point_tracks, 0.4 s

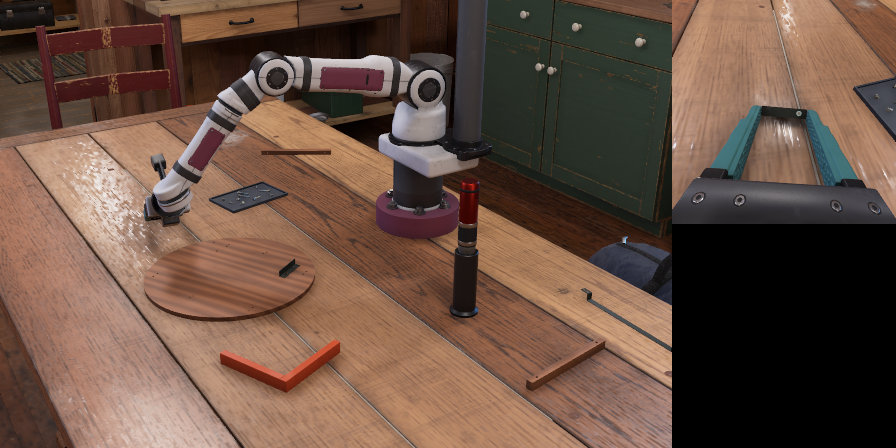R -360 -21 1825, -26 14 96, 95 -15 28, 55. Camera 1509, -2 -91 -41
0: (167.0, 203.5, 1.711)
1: (144.6, 215.7, 1.815)
2: (180.6, 210.3, 1.836)

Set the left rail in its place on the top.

0: (169.0, 211.6, 1.711)
1: (148.0, 217.0, 1.817)
2: (179.2, 212.3, 1.836)
